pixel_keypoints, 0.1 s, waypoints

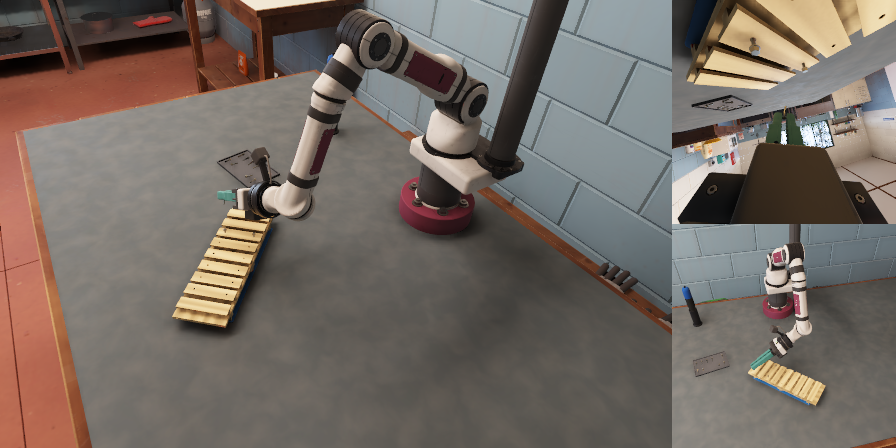R -231 -61 966, -66 -9 74, -75 12 -65, 6. Camera 685, 4 -75 -66

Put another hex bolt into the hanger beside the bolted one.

R431504489389485458381491460
